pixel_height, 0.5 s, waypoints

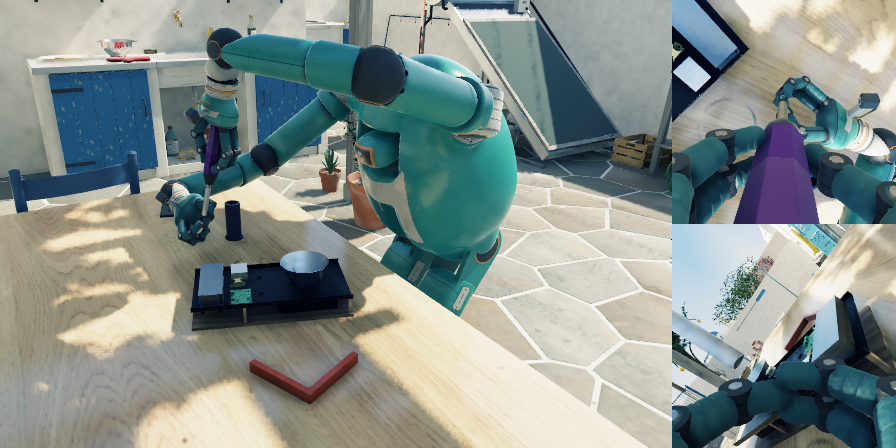R -283 480 1085, 52 2 -85, -54 78 -31, 0, tips 0 -5 128, 12 4 129, -12 3 130. L -251 320 1068, -23 96 17, -80 -28 53, 23, tips 0 19 145, 12 -21 146, -12 -20 146. Base. Camera 590, 1 39 92, 100 -1 0

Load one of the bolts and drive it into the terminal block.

R204227110500500500501t500502499i500498499m500499499 L209167255500500500485t500486495i500511496m500511496
